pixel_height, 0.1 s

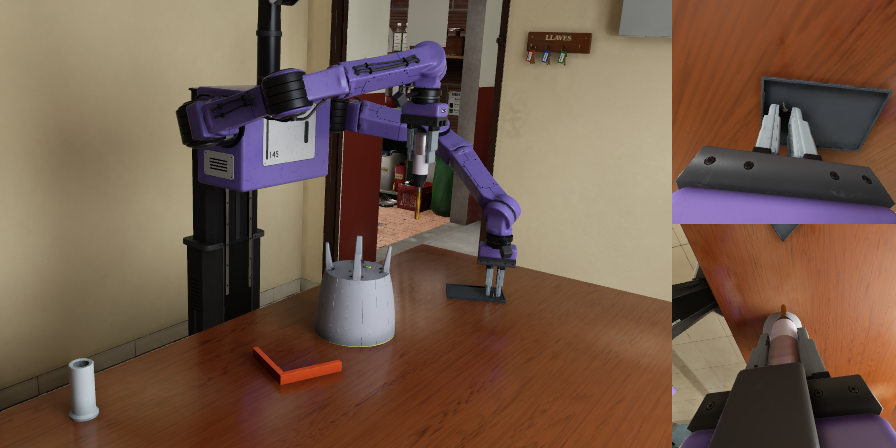R 204 241 1536, 0 100 0, 80 0 -60, 36. L 433 603 1662, -1 100 0, -98 -1 20, 15. Base. Camera 619, 1 26 97, 100 -4 0

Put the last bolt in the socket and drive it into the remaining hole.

R420155379500500500489 L493284029500504496500
